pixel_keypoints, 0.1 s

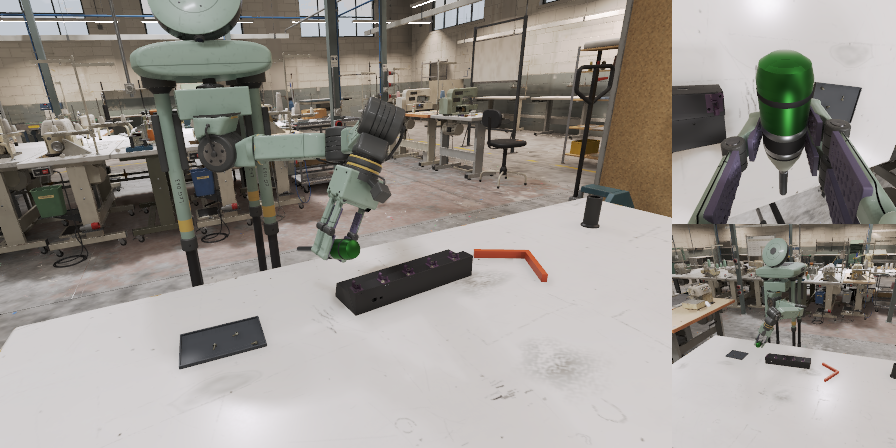R -5 47 696, -35 93 9, -79 -24 -56, 37. Base. Camera 429, -6 -94 -34

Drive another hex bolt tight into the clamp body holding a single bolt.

R509455488493544509479544511 B500500500
